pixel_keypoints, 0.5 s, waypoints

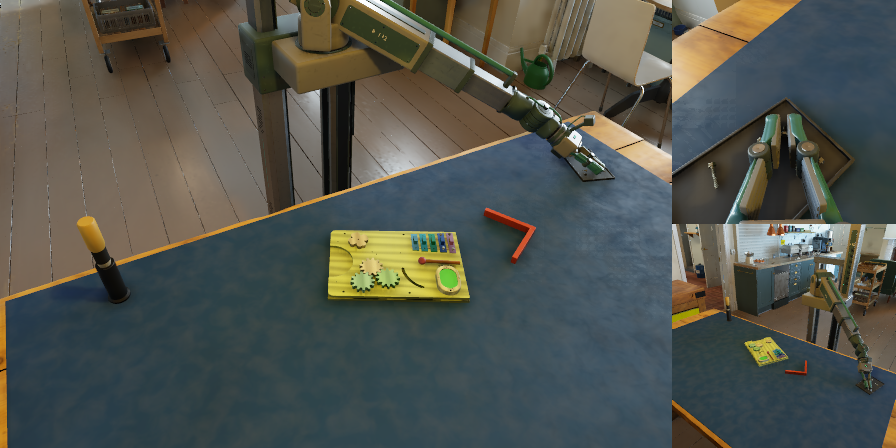R 748 -162 1435, 76 64 -2, -51 58 -63, 7. Base. Camera 872, 0 -74 -67

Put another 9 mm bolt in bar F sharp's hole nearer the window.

R724368485758404487755414483
